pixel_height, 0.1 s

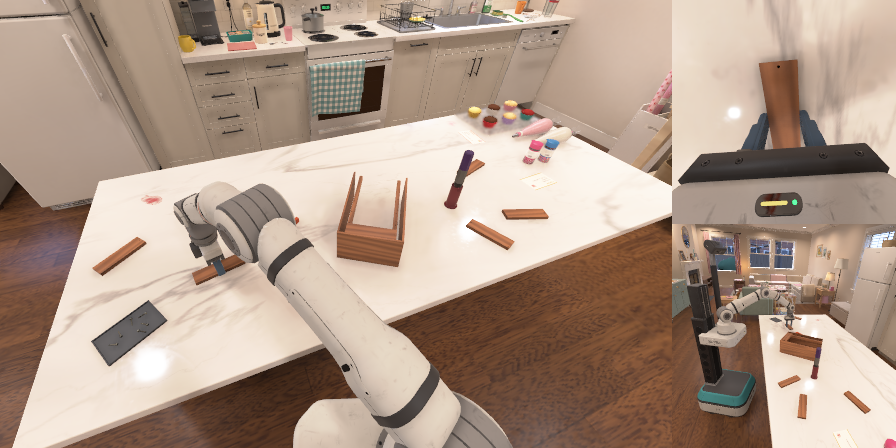R -356 711 543, 0 100 0, 54 0 -84, 43. Base. Head -2 45. Camera 730, 0 70 71, 100 0 0

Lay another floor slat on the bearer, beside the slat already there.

R217264020500500500490
